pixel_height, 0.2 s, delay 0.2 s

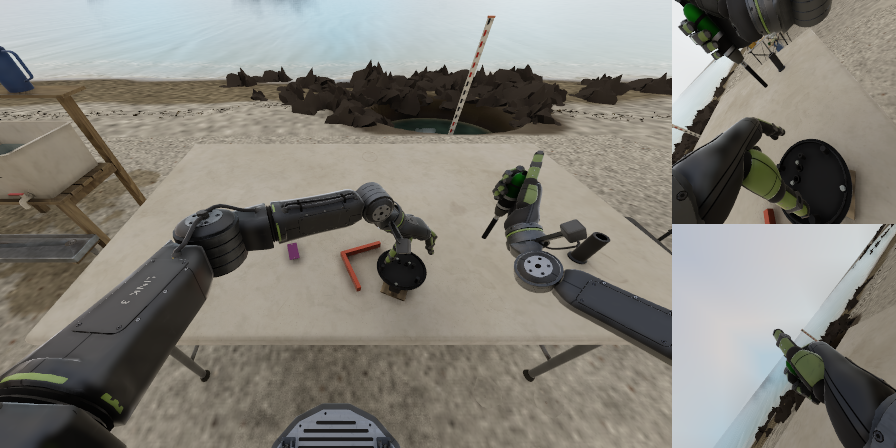R 342 290 448, -54 -20 81, 84 -22 51, 0, tips 68 94 80, 22 47 83, 6 36 71, -12 35 71, -28 43 74. L 190 492 379, 6 100 2, -96 7 -27, 96, tips 15 12 123, 24 -104 125, 6 -106 126, -10 -40 66, -21 -39 59. Base. Head 0 45. Camera 592, 0 71 71, 100 0 0

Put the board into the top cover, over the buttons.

R491171302500500500500t496502500i500499498m500502498r500501497l500500498 L403251106500482499475t500482502i500512501m500518500r500500500l500500500 B500500500
